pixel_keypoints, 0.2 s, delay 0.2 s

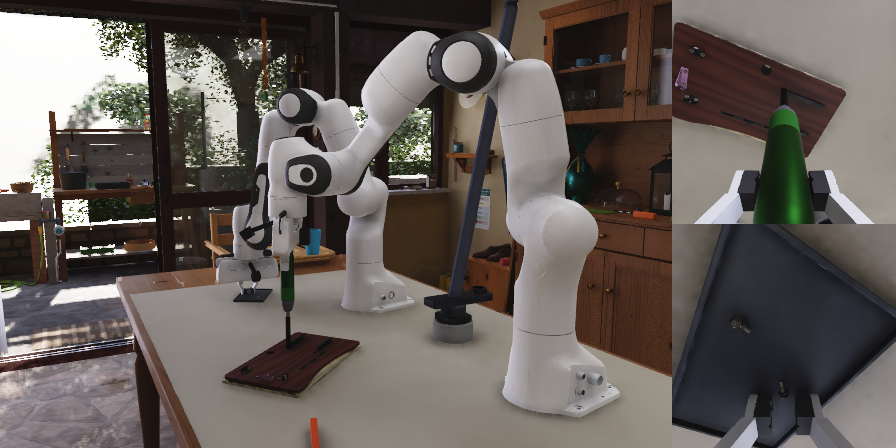R -288 216 1884, 0 99 14, -91 6 -42, 15. L -113 90 1322, -2 99 13, 7 -13 99, 33. Camera 487, -1 -99 -14

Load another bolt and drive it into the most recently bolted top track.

R412538496417592496410593497 L451479500451555488450557512
